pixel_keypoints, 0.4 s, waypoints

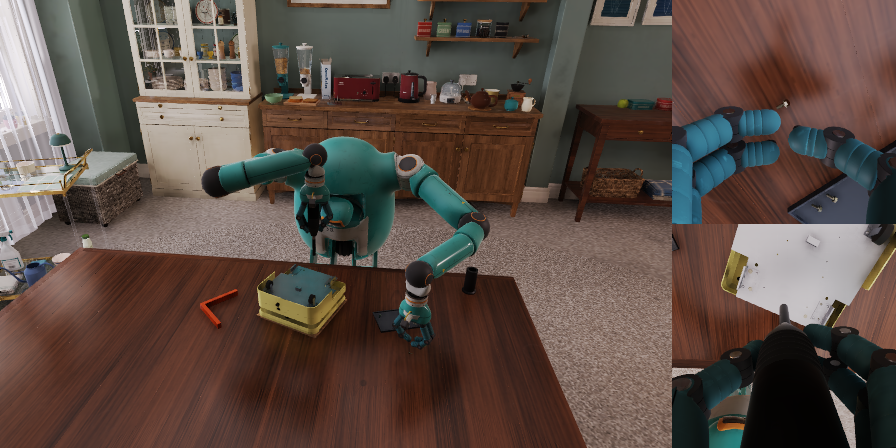R -68 9 1394, -3 88 48, -100 -3 -1, 21, tips 0 -19 146, 12 21 146, -12 17 147. L 218 340 1272, 0 89 46, -82 -26 51, 5, tips 0 12 130, 12 -11 131, -12 -10 131. Base. Camera 922, 1 -89 -46

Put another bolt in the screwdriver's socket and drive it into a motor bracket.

R478451500482502500473502500t500530484i500472486m500480492 L577625499570669505576680494t500499500i500501500m500500500 B500500500
